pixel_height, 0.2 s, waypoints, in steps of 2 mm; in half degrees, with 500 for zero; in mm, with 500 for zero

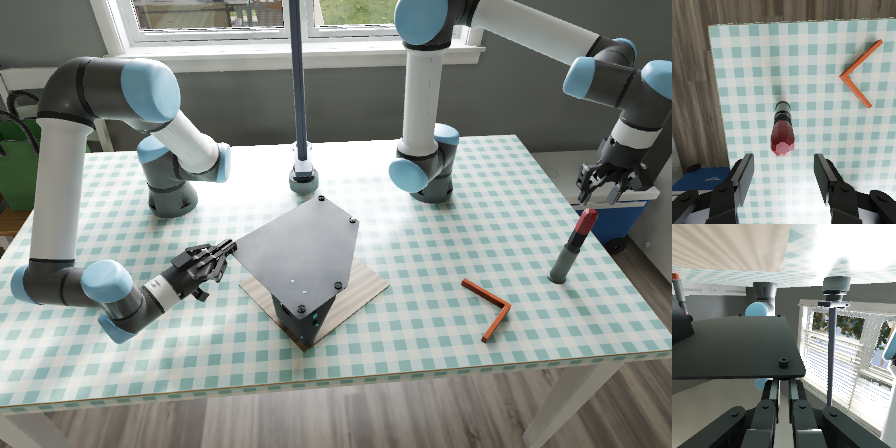R -257 724 708, 69 -10 72, -72 3 69, 8. L 601 598 756, -1 100 1, -100 -1 -6, 60. Camera 1638, 1 67 74, 100 -1 0

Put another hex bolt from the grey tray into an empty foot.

R224248457500500500516 L598195520500500500500
